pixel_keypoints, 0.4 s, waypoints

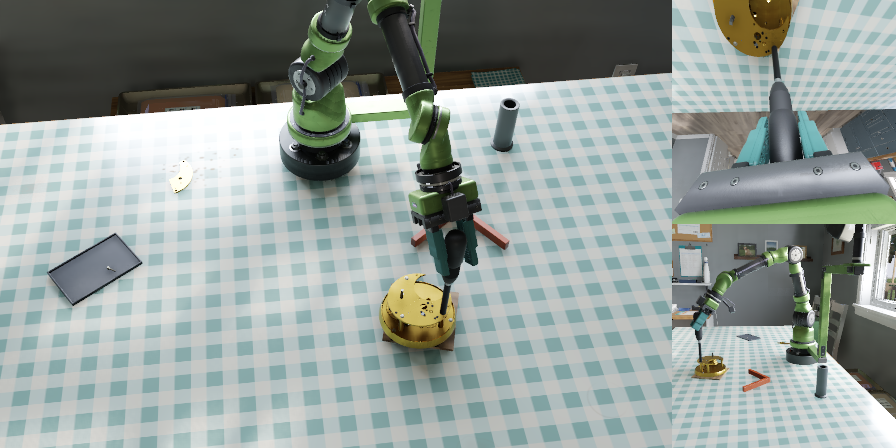R 186 58 1254, 23 93 28, 92 -30 25, 39. Camera 1974, 0 -65 -76

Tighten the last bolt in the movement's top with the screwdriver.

R604445500604561501632547499
